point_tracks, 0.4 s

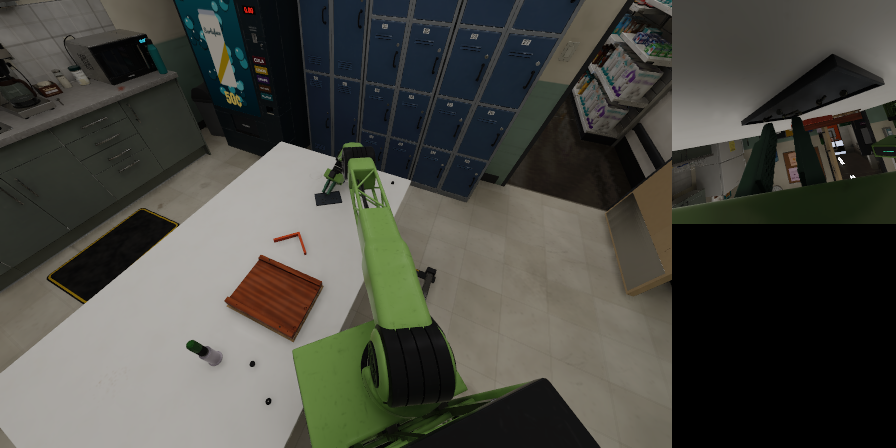R -63 -171 1373, -48 88 -3, 82 44 -38, 21. Base. Head -19 50. Camera 964, 0 -64 -77
0: (334.1, 174.7, 1.377)
1: (321.1, 191.6, 1.381)
2: (326.9, 194.4, 1.365)
base: (0.000, 0.000, 0.000)
head: (-0.335, 0.872)

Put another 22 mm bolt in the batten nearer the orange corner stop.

0: (334.2, 175.2, 1.378)
1: (321.6, 192.2, 1.382)
2: (326.5, 194.7, 1.369)
head: (-0.333, 0.872)
